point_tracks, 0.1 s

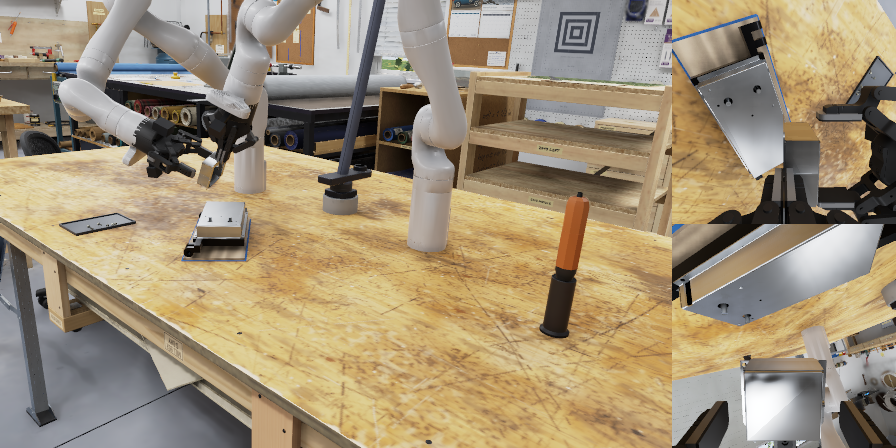R -308 -137 1232, 89 47 -1, 28 -51 81, 83. L -247 -157 1199, -37 72 58, -88 -47 2, 1. Camera 1203, 5 -95 -31
0: (151.4, 137.5, 1.234)
1: (186.8, 172.0, 1.190)
2: (208.9, 153.0, 1.274)
10: (237.1, 105.0, 1.129)
11: (218.5, 149.3, 1.200)
12: (226.8, 153.6, 1.199)

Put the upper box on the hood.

0: (157.1, 140.2, 1.234)
1: (192.7, 174.7, 1.190)
2: (214.4, 155.6, 1.273)
10: (237.1, 104.8, 1.129)
11: (218.7, 149.2, 1.199)
12: (226.7, 153.4, 1.199)
